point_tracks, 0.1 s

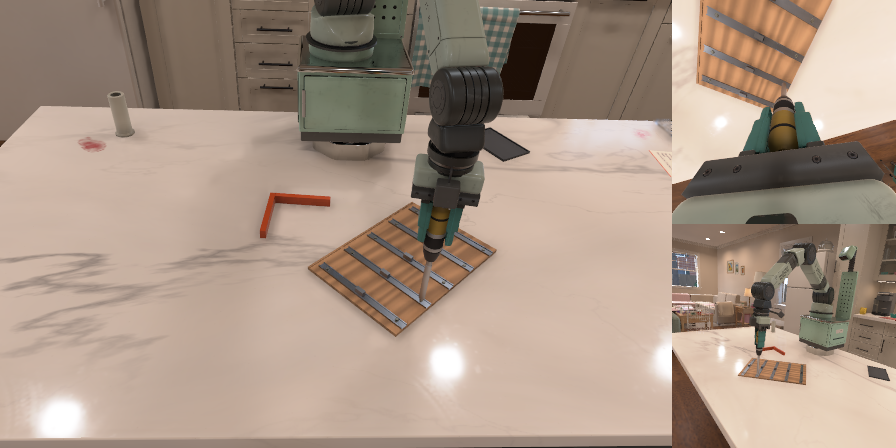R 155 13 771, -4 79 61, 98 15 -12, 31. Camera 649, 4 -78 -62
0: (448.9, 164.9, 0.698)
1: (418.4, 229.2, 0.774)
2: (451.2, 234.1, 0.768)

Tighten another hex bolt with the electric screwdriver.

0: (449.1, 164.7, 0.698)
1: (428.4, 230.6, 0.772)
2: (441.3, 232.5, 0.770)
